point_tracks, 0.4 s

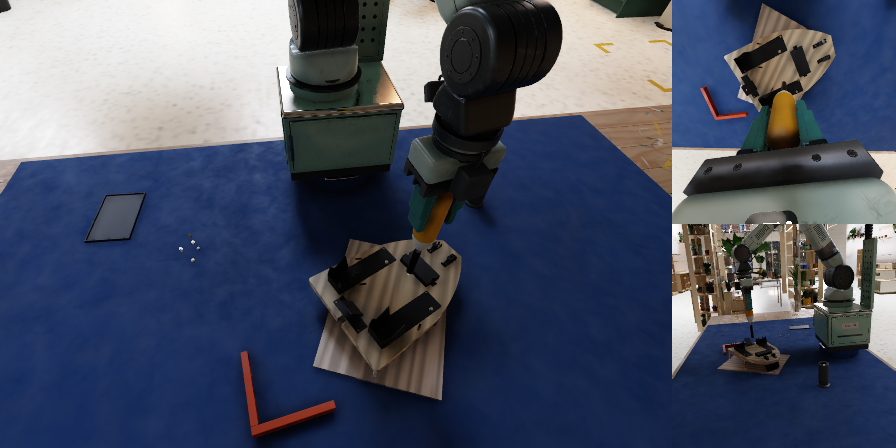R 130 -12 483, -4 62 78, 94 -25 25, 35. Camera 633, 2 -66 -75
0: (458.8, 143.6, 0.389)
1: (413.1, 219.1, 0.476)
2: (448.3, 209.4, 0.489)

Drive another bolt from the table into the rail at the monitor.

0: (496.5, 164.4, 0.429)
1: (458.6, 228.3, 0.519)
2: (469.3, 223.6, 0.526)
